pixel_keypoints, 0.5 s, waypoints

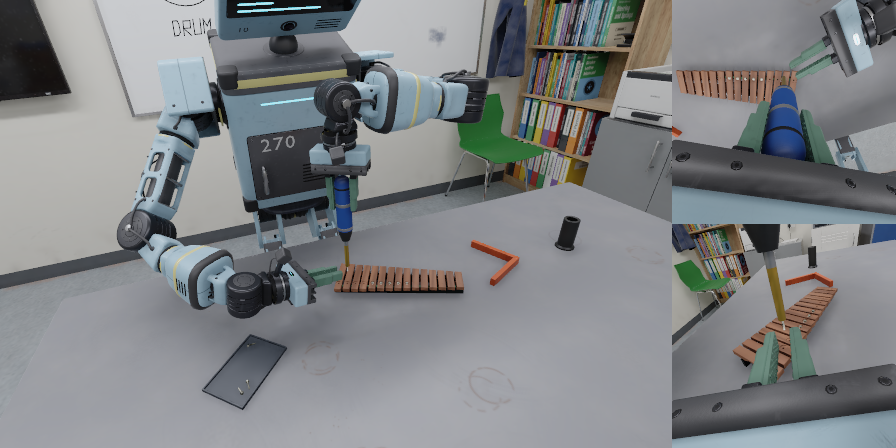R -4 113 811, 87 -14 48, 49 35 -80, 15. L 16 -43 742, 7 87 49, -96 -8 27, 34. Base. Camera 585, -7 -87 -49

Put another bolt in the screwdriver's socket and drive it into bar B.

R430580452475584472483581473 L520395535512474530531476535 B500500500
